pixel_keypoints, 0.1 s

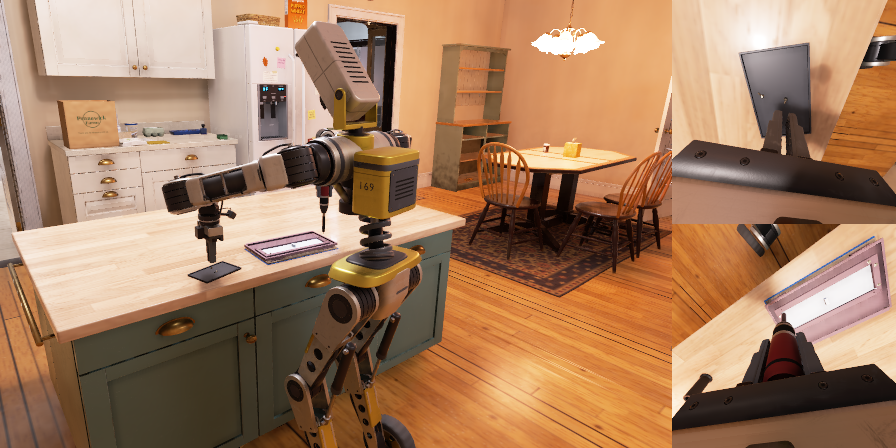R -44 -113 1729, -3 96 29, -94 8 -34, 35. L -406 112 1506, -2 95 30, 57 26 -78, 7. Base. Camera 620, 2 -95 -30

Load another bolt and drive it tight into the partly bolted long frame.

R488406500490453497486453504 L374497500378552497373547502 B500500500
